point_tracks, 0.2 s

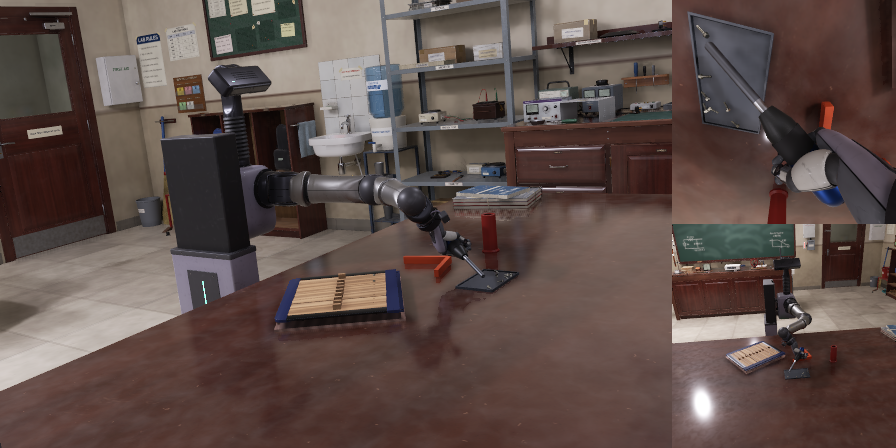R 334 51 1818, 95 7 32, -19 92 35, 0, tips 13 41 102, 18 49 103, 3 36 103, -10 40 98. Base. Camera 526, -11 -97 -20
0: (423.9, 240.0, 1.779)
1: (467.6, 239.5, 1.814)
2: (465.6, 246.6, 1.821)
3: (0.013, 0.041, 0.102)
4: (0.018, 0.049, 0.103)
5: (0.003, 0.036, 0.103)
6: (-0.010, 0.040, 0.098)
base: (0.000, 0.000, 0.000)

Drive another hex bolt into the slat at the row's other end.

0: (424.4, 243.5, 1.783)
1: (467.8, 243.4, 1.819)
2: (465.7, 250.5, 1.826)
3: (0.012, 0.049, 0.098)
4: (0.018, 0.042, 0.100)
5: (0.004, 0.034, 0.103)
